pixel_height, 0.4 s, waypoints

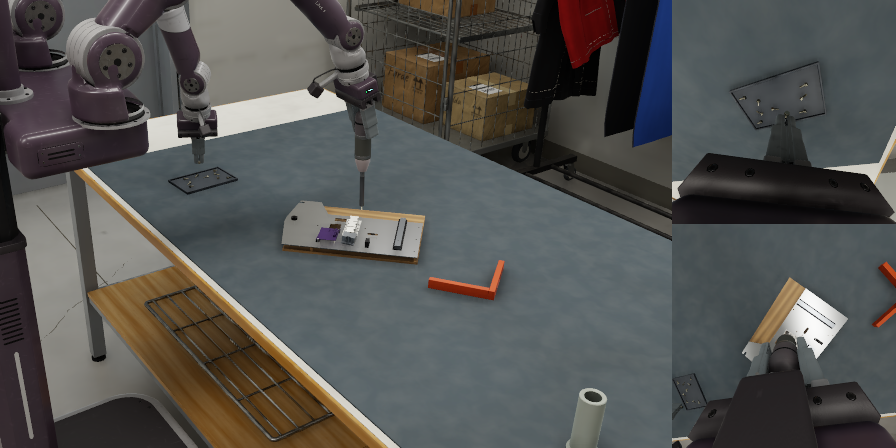R 77 602 1650, 23 96 17, 57 1 -82, 36. L -324 775 1891, -5 97 22, -98 0 -18, 2. Base. Camera 845, 1 45 89, 100 -2 0

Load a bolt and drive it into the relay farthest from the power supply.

R364127245500500500490 L199169038500501500498 B500500500
